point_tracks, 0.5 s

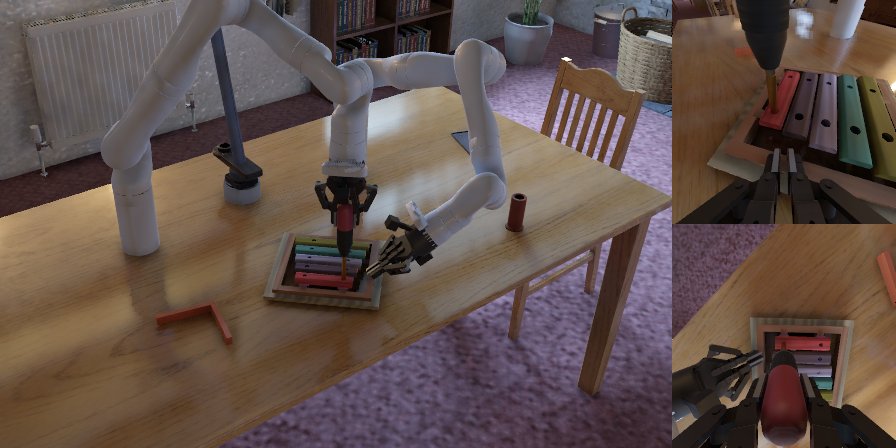R 20 -17 1693, -2 84 54, -100 -7 7, 35. L 96 103 1804, -79 57 22, -16 -55 82, 7. Camera 1126, 2 -83 -55
0: (345.8, 166.5, 1.627)
1: (357.0, 216.1, 1.691)
2: (331.7, 214.3, 1.695)
10: (418.9, 238.4, 1.777)
11: (375.3, 264.5, 1.815)
12: (377.7, 271.4, 1.793)

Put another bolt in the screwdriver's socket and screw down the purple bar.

0: (345.5, 159.3, 1.620)
1: (348.8, 209.0, 1.684)
2: (339.5, 208.4, 1.685)
10: (418.8, 239.0, 1.779)
11: (375.2, 265.0, 1.817)
12: (377.8, 272.3, 1.794)
